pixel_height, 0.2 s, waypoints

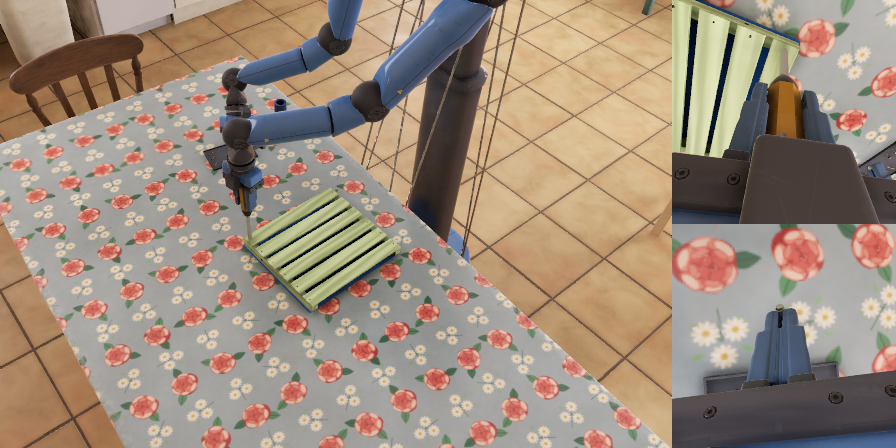R -256 1351 1506, 5 81 -59, -81 -31 -50, 2. L -200 1230 1199, 0 100 0, -78 1 63, 29. Base. Camera 1414, 2 74 68, 100 -2 0

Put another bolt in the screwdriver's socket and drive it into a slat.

R242160068477521490498 L245202178500500501472 B500500500
